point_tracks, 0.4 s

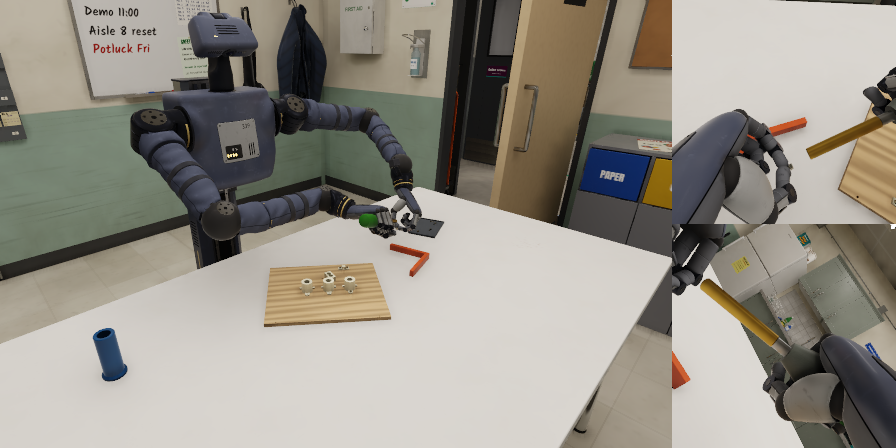R 146 46 1109, 46 87 -17, 82 -49 -30, 0, tips 36 63 103, 20 35 72, 5 33 72, -8 28 69, -21 28 68. L 188 20 1256, -50 86 -2, -78 -45 44, 0, tips 18 -41 106, 19 -53 108, 7 -44 66, -10 -42 59, -22 -41 53. Camera 624, 0 -91 -41
0: (367.9, 201.8, 1.129)
1: (385.7, 241.6, 1.112)
2: (392.0, 238.1, 1.106)
3: (0.036, 0.063, 0.103)
4: (0.020, 0.035, 0.072)
5: (0.005, 0.033, 0.072)
6: (-0.008, 0.028, 0.069)
7: (-0.021, 0.028, 0.068)
10: (415.5, 196.1, 1.259)
11: (393.3, 228.2, 1.261)
12: (398.8, 231.1, 1.252)
13: (0.018, -0.041, 0.106)
14: (0.019, -0.053, 0.108)
15: (0.007, -0.044, 0.066)
16: (-0.010, -0.042, 0.059)
17: (-0.022, -0.041, 0.053)

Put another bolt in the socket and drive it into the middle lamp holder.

0: (368.7, 201.4, 1.139)
1: (386.0, 241.0, 1.119)
2: (392.3, 237.5, 1.113)
3: (0.034, 0.066, 0.102)
4: (0.021, 0.046, 0.056)
5: (0.006, 0.043, 0.057)
6: (-0.010, 0.042, 0.050)
7: (-0.022, 0.041, 0.045)
10: (415.3, 196.0, 1.259)
11: (393.1, 228.1, 1.260)
12: (398.7, 231.1, 1.251)
13: (0.018, -0.043, 0.104)
14: (0.019, -0.052, 0.107)
16: (-0.011, -0.042, 0.060)
